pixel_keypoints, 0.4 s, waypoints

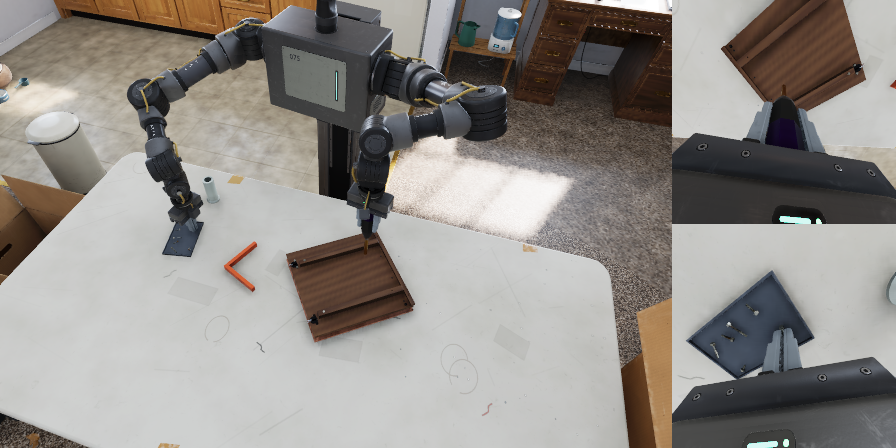R -490 10 1494, 0 65 76, 45 -68 58, 2. L 86 1 1182, -1 65 76, -89 -35 29, 33. Base. Camera 1166, 1 -65 -76

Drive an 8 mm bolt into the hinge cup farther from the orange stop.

R347463493353504491359495495 L529449501523494497529497505 B500500501
